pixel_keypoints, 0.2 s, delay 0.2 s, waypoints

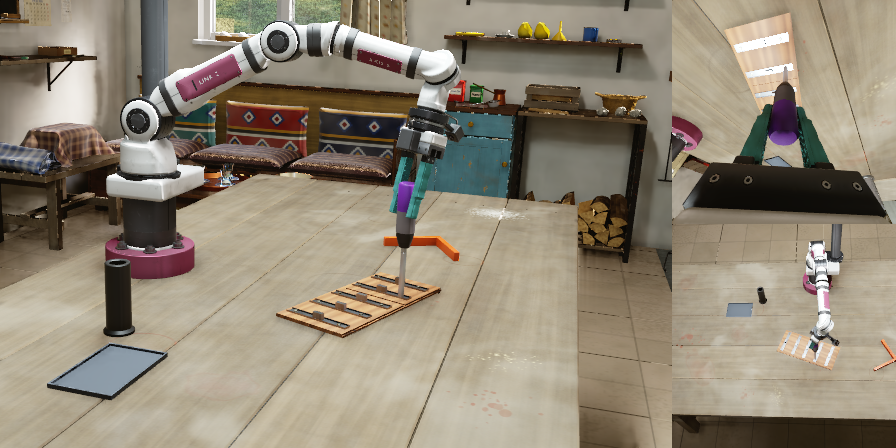R 118 -26 1380, -25 96 9, 60 22 -77, 34. Camera 1242, 4 -97 -25

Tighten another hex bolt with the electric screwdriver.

R584376499559473497576480502
